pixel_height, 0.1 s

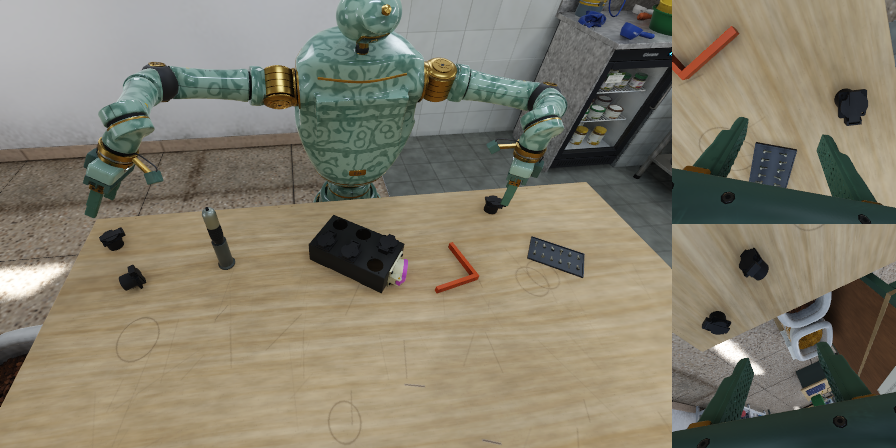R -508 507 551, -54 82 -20, 3 -21 -98, 65. L 481 619 719, 0 100 0, 49 0 87, 71. Base. Camera 797, 0 72 69, 100 -1 0

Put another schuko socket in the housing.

R101207273512471502500 L508192178 B500500500
